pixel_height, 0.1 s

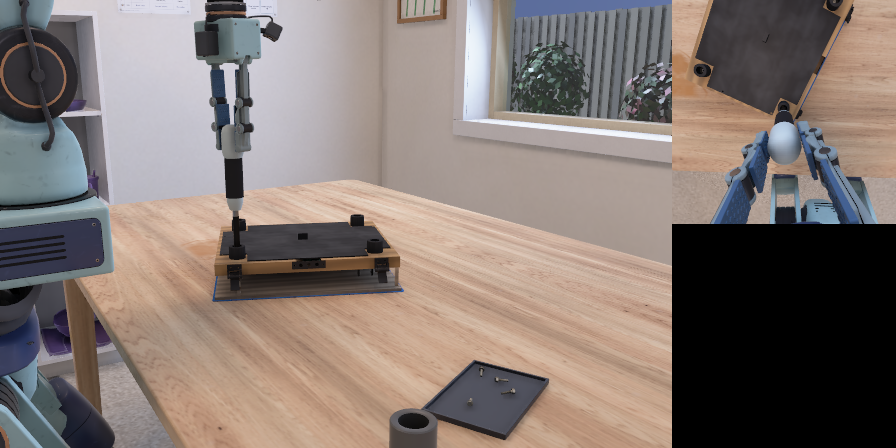R -168 113 1071, 1 100 0, 74 -1 -67, 36. Base. Camera 375, 0 24 97, 100 1 0

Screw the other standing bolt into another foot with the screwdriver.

R232139258500500500490 B500500500
